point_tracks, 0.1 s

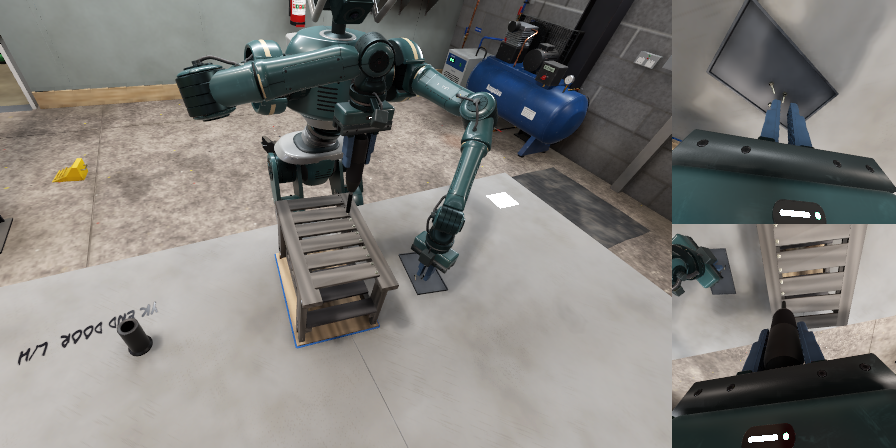R 45 -141 695, -10 72 68, -90 22 -37, 37. L 252 142 913, -9 72 68, 68 55 -49, 12. Base. Camera 735, 10 -72 -69
0: (364.6, 104.2, 0.613)
1: (366.8, 156.4, 0.705)
2: (343.8, 160.1, 0.684)
10: (436.1, 244.3, 0.831)
11: (427.7, 276.3, 0.906)
12: (418.7, 269.3, 0.921)
base: (0.000, 0.000, 0.000)

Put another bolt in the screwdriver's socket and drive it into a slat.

0: (364.4, 106.2, 0.615)
1: (359.3, 159.0, 0.701)
2: (351.1, 160.3, 0.694)
10: (436.1, 244.5, 0.831)
11: (427.8, 276.4, 0.905)
12: (418.8, 269.5, 0.921)
